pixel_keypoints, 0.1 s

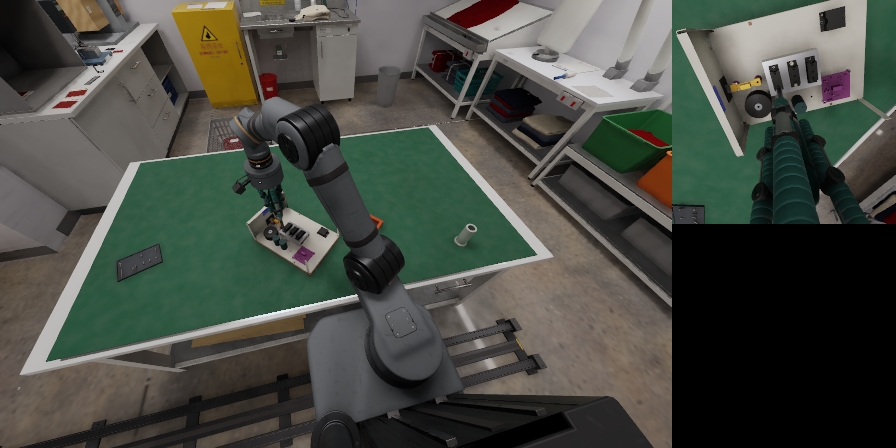R -204 -51 779, 2 61 79, 100 3 -4, 30. Base. Camera 770, 0 -60 -80

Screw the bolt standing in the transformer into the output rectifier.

R432439504438477502444478504 B500500500
